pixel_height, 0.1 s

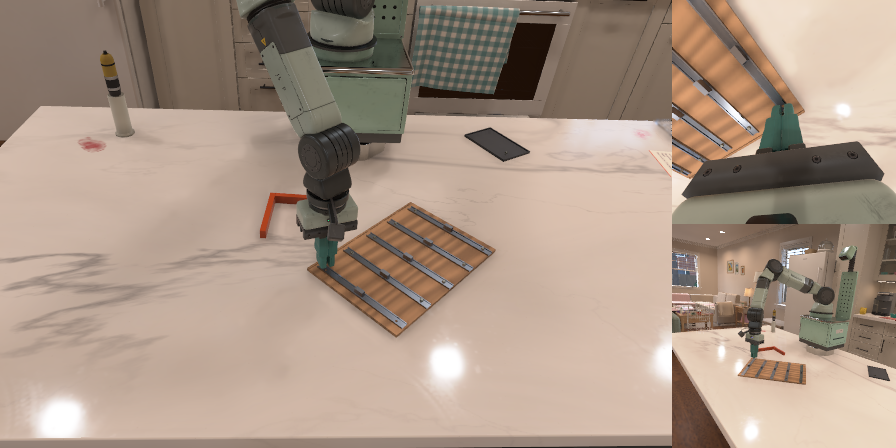R 6 612 665, 0 100 0, -94 0 -34, 4. Camera 649, 3 62 78, 100 -4 0

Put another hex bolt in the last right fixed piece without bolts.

R325259033500500500496
